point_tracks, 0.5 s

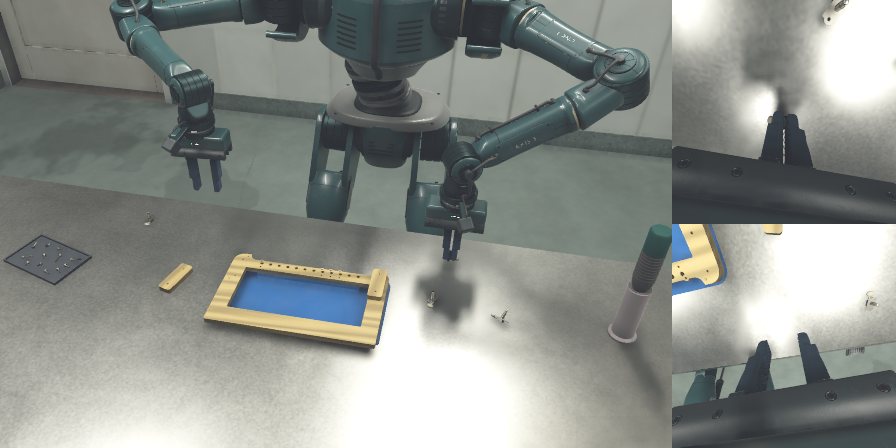R -262 -81 1280, 2 80 60, -98 -10 16, 33. L 227 57 1248, 1 79 61, -97 -13 18, 4. Base. Camera 832, 0 -80 -61
0: (197.4, 130.6, 1.208)
1: (218.7, 184.1, 1.275)
2: (194.1, 181.9, 1.284)
10: (456.1, 202.3, 1.175)
11: (443.2, 250.7, 1.250)
12: (455.6, 252.4, 1.246)
base: (0.000, 0.000, 0.000)

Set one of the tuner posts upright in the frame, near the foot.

0: (201.7, 130.6, 1.206)
1: (237.9, 179.5, 1.264)
2: (213.4, 186.6, 1.271)
10: (459.4, 173.5, 1.134)
11: (434.7, 222.3, 1.210)
12: (446.8, 224.3, 1.212)
